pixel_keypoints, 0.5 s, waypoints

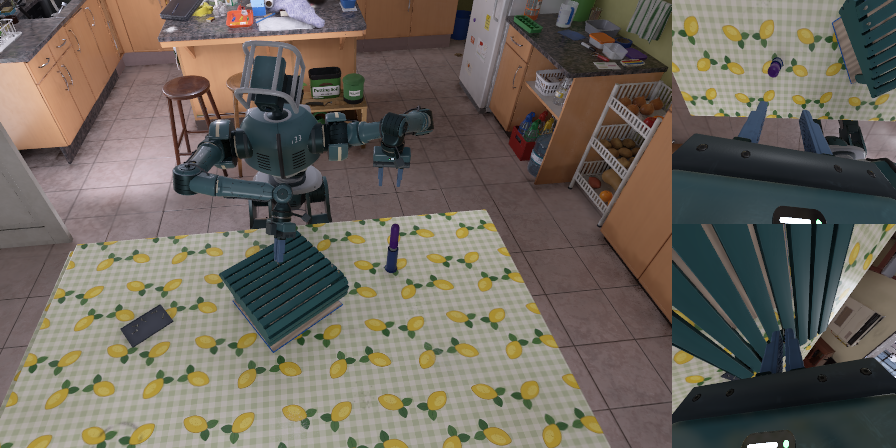R -184 109 1406, -8 99 14, 60 16 -78, 6. L 171 -135 1399, 2 72 69, -100 -5 8, 46. Base. Camera 1283, -2 -72 -70

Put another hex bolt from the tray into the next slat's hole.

R474484514470537507475538519 L555389500 B500500500
